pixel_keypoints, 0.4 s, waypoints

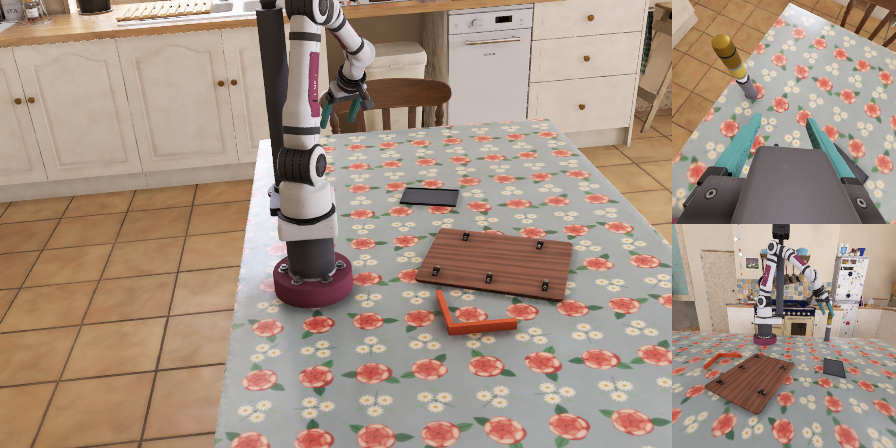R 3 -263 1793, -20 51 84, 89 -26 37, 66. Camera 819, -7 -89 -46

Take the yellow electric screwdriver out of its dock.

R489283530456336509474320526
